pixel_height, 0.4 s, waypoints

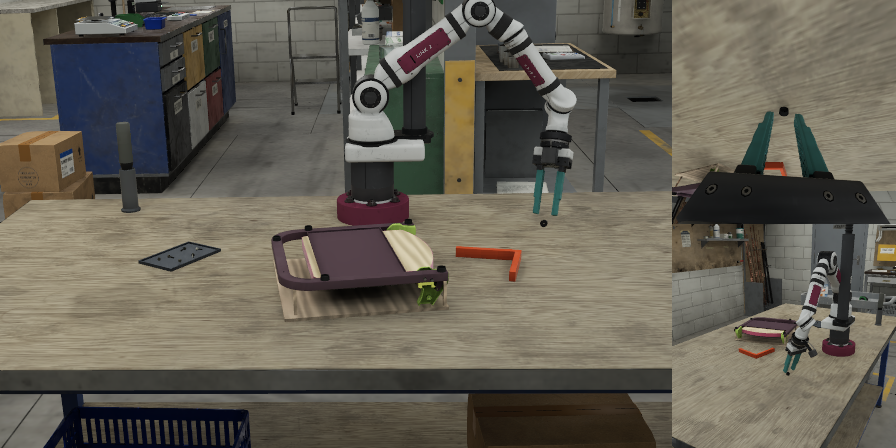R 453 598 2002, -18 92 -34, 89 0 -46, 30. Camera 635, -1 29 96, 100 3 0

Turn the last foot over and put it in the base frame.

R545218013496497502500
